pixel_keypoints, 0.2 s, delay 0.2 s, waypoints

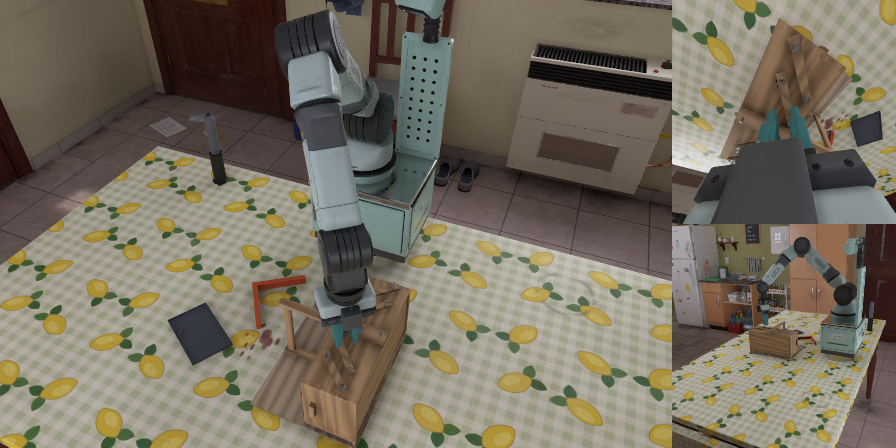R 17 202 967, 2 74 67, -96 20 -20, 19. Camera 1735, -2 -76 -64

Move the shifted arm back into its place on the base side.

R505606504517669501496677501
